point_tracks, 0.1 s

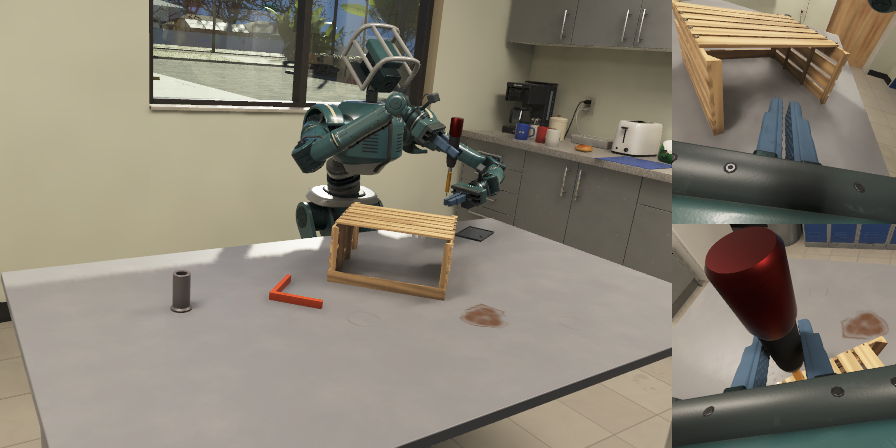R 324 -195 1618, 72 65 -24, -48 22 -85, 29. L 358 -69 1896, -76 29 -58, -64 -26 72, 5. Base. Camera 589, 8 -96 -28
0: (421.2, 123.8, 1.647)
1: (457.6, 149.8, 1.639)
2: (452.0, 151.9, 1.598)
10: (472.1, 191.1, 1.965)
11: (445.1, 200.1, 1.905)
12: (451.3, 202.0, 1.887)
base: (0.000, 0.000, 0.000)

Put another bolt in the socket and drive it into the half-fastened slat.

0: (420.3, 127.6, 1.611)
1: (455.4, 154.8, 1.584)
2: (452.5, 155.7, 1.568)
10: (472.1, 191.1, 1.965)
11: (444.8, 200.0, 1.906)
12: (451.6, 202.1, 1.886)
